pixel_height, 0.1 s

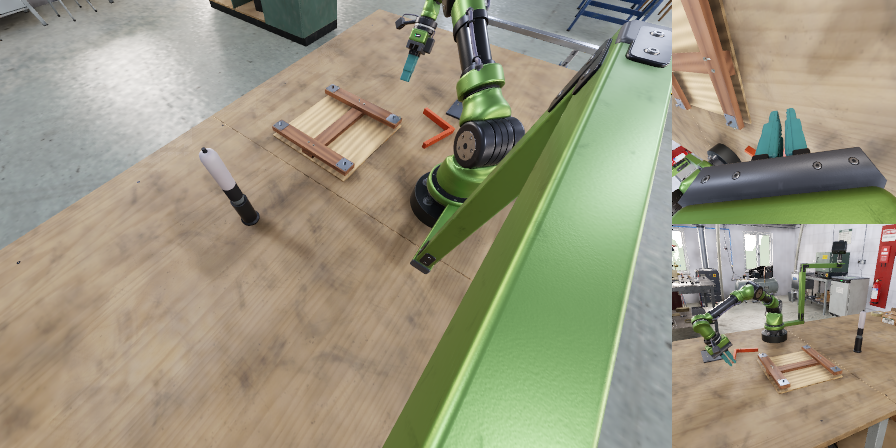R 244 456 825, -25 88 -40, 46 47 75, 10. Camera 527, 0 88 47, 100 0 0

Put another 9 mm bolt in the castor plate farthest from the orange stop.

R419079072486531485500
